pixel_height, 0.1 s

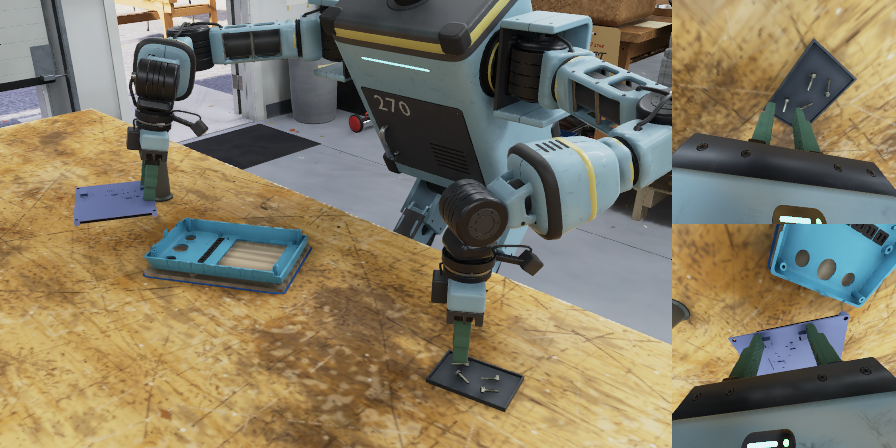R -365 484 1167, -20 98 -7, 33 0 -95, 60. L 171 561 760, 0 100 0, -18 0 -98, 25. Base. Camera 597, 0 44 90, 100 1 0

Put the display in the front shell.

R168188114500474500490 L459345036500500500500 B500500500
